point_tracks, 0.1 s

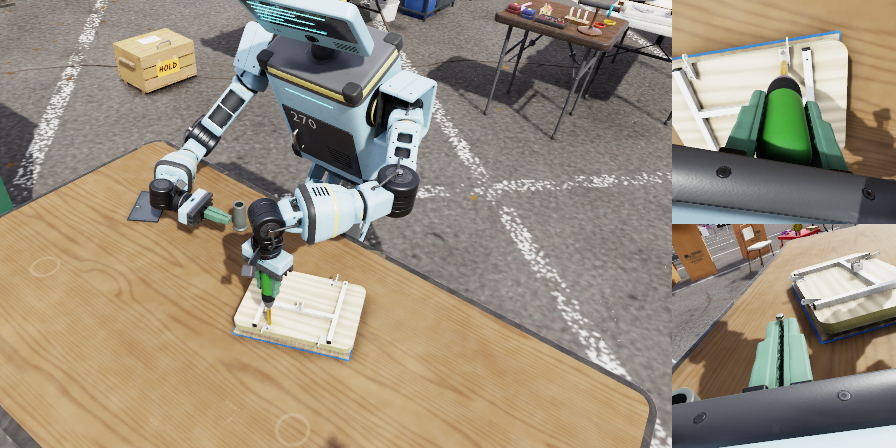R -311 -14 1467, 93 35 -14, -34 60 -73, 3. L -159 148 1214, -7 75 66, -82 -41 39, 33. Base. Camera 1094, 7 -75 -65
0: (187.7, 203.5, 1.484)
1: (227.2, 215.7, 1.476)
2: (223.3, 220.4, 1.459)
10: (266.2, 249.3, 1.136)
11: (258.7, 281.0, 1.225)
12: (276.1, 291.4, 1.204)
base: (0.000, 0.000, 0.000)

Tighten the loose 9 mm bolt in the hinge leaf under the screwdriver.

0: (187.7, 203.6, 1.484)
1: (227.4, 215.5, 1.477)
2: (223.0, 220.9, 1.458)
10: (265.8, 249.7, 1.136)
11: (260.0, 282.3, 1.223)
12: (274.0, 290.8, 1.206)
